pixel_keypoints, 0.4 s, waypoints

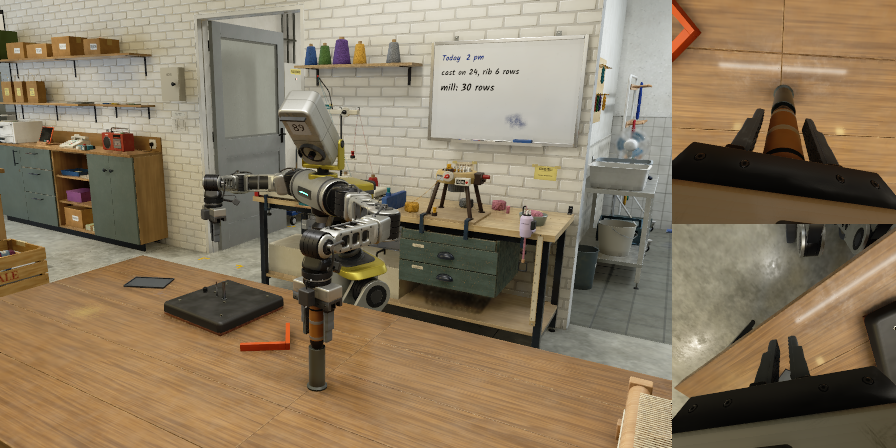R -450 53 2002, -1 97 24, 59 20 -78, 14. L -42 247 1228, 0 97 24, 74 16 -65, 54. Base. Camera 666, 0 -97 -24

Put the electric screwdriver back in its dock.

R378473500 L480579498492661498469646498
